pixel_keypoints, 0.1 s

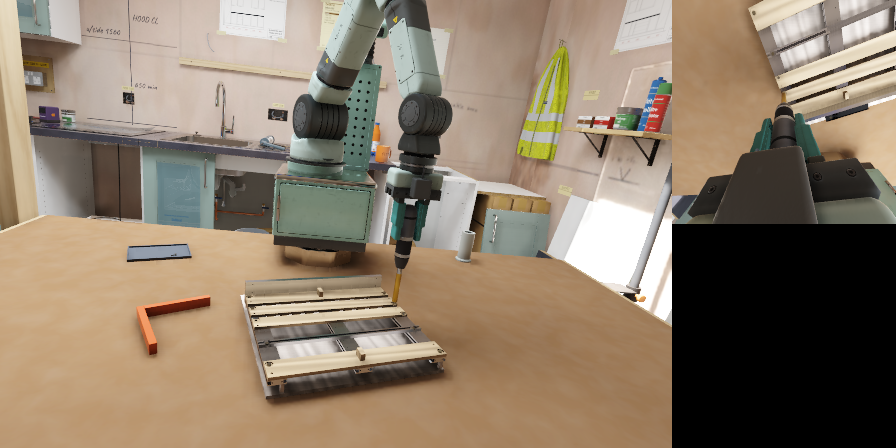R 137 18 764, -11 96 27, -98 -5 -20, 31. Camera 1160, 11 -96 -27

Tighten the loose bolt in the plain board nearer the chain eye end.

R577422500572512495563512503
